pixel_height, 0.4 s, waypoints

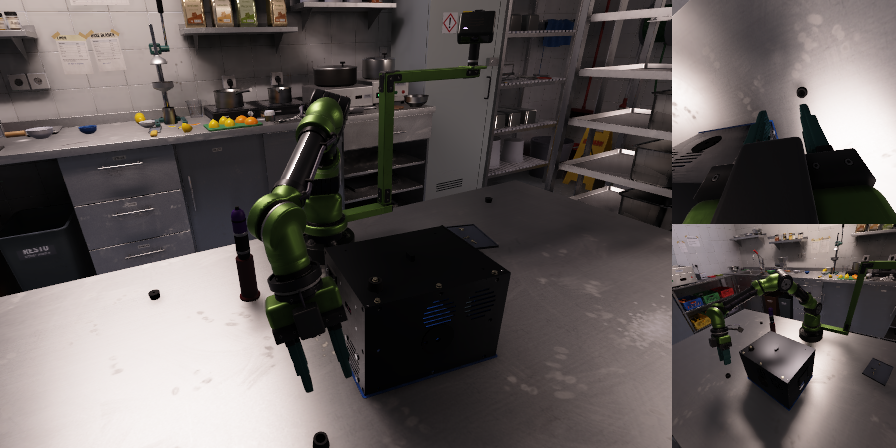R -27 402 387, 24 95 -20, -95 19 -24, 44. Camera 524, -1 42 91, 100 3 0

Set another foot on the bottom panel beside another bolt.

R319436017478480516500
